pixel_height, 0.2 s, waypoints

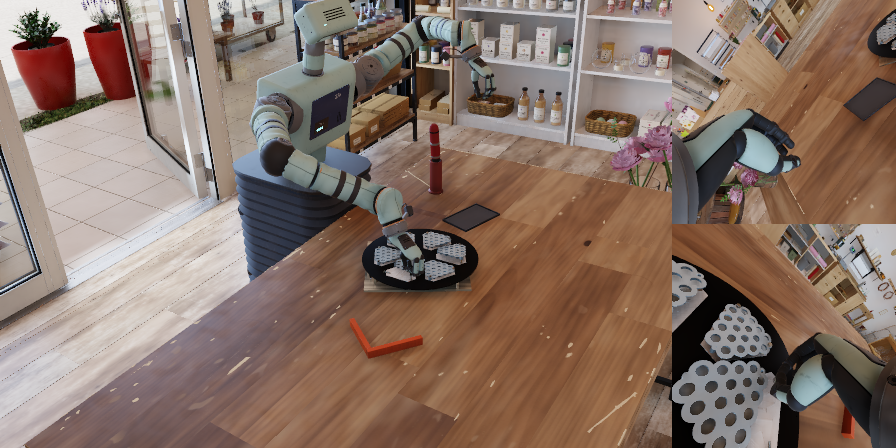R 128 967 1468, -2 100 3, 54 3 -84, 0, tips 15 33 91, 16 41 91, 5 36 58. L 409 712 2078, 0 100 0, -68 0 73, 10, tips 13 -27 105, 18 -51 105, 3 -50 105. Base. Camera 1007, -3 48 88, 100 7 0

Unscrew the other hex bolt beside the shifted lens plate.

R411273044500500500501t500501499i500499499m501500500 L481094295500500500499t500500500i500500500m500500500 B500500500
